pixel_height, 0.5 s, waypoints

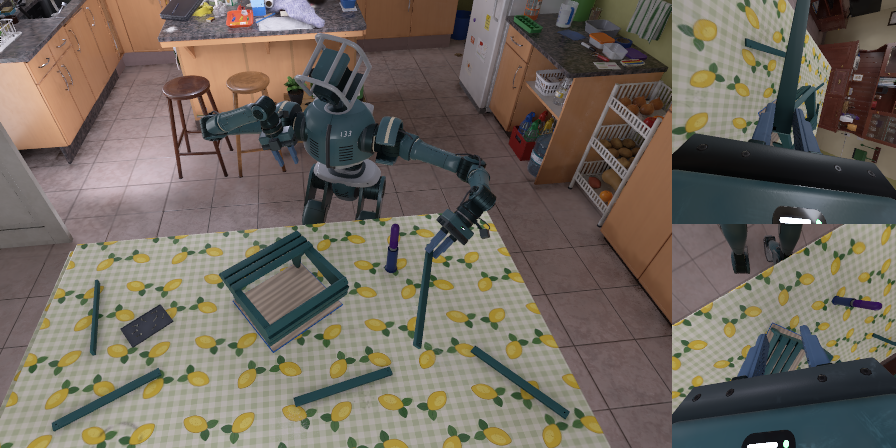R -178 884 1226, 28 96 0, 95 -28 -14, 44. L 269 958 870, -68 59 -44, -64 -77 -4, 25. Base. Camera 1283, -1 70 72, 100 2 0

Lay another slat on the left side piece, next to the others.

R296156422473445512500 L413229344555512554475
